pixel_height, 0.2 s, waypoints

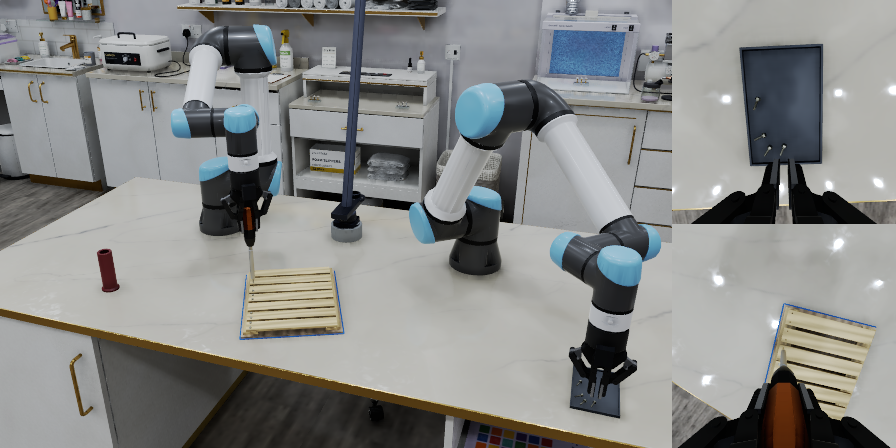R -237 692 1556, 1 100 -2, 95 -1 31, 30. L 512 847 1074, 0 100 0, 92 0 -39, 8. Camera 905, -1 41 91, 100 2 0

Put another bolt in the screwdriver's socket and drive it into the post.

R248223208500500500491 L597385058500500500501
